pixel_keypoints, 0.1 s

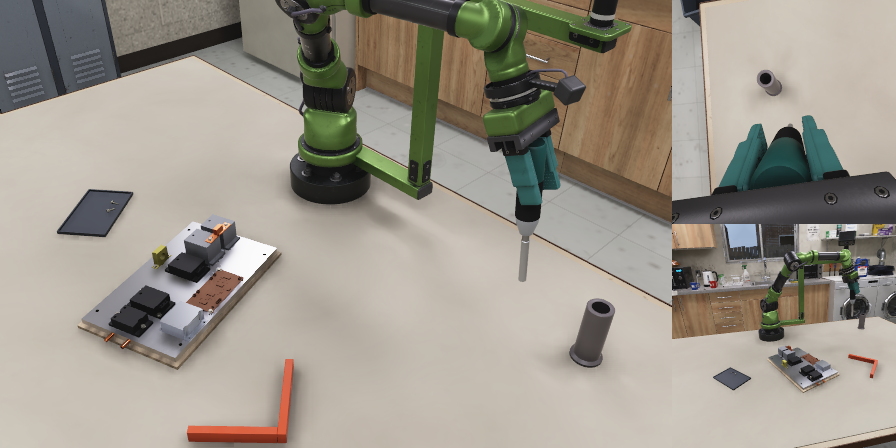R 271 -48 880, 33 89 31, -68 45 -57, 38. Camera 757, 0 -81 -59

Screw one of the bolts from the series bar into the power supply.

R642305522666429507656437533
